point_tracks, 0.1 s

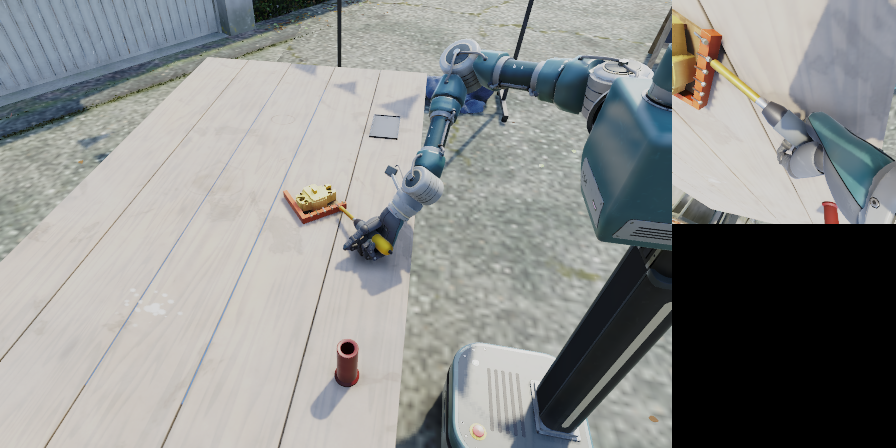R 28 50 1020, -90 40 -17, 15 65 74, 0, tips 13 46 122, 17 53 124, 6 42 74, -10 40 72, -22 38 69. Base. Camera 1538, -1 -73 -69
0: (391.6, 224.2, 1.040)
1: (346.5, 241.7, 1.013)
2: (347.6, 246.9, 1.028)
3: (0.013, 0.046, 0.122)
4: (0.017, 0.053, 0.124)
5: (0.006, 0.042, 0.074)
6: (-0.010, 0.040, 0.072)
7: (-0.022, 0.038, 0.069)
base: (0.000, 0.000, 0.000)

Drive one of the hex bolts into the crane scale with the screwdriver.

0: (390.5, 223.9, 1.038)
1: (345.6, 243.0, 1.013)
2: (347.0, 248.1, 1.028)
3: (0.019, 0.073, 0.107)
4: (0.023, 0.025, 0.108)
5: (0.006, 0.042, 0.071)
6: (-0.010, 0.040, 0.067)
7: (-0.021, 0.039, 0.060)
